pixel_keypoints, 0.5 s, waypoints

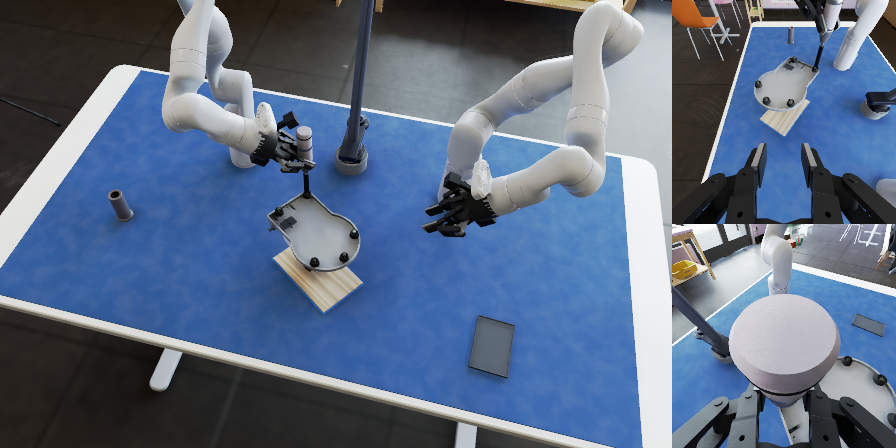R -77 -158 1314, 73 21 65, 27 78 -56, 35. L 214 -13 1199, -71 26 66, 24 -78 57, 39. Camera 1309, 2 -59 -81

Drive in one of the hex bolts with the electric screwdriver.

R426376501466396494468404509 L646466500
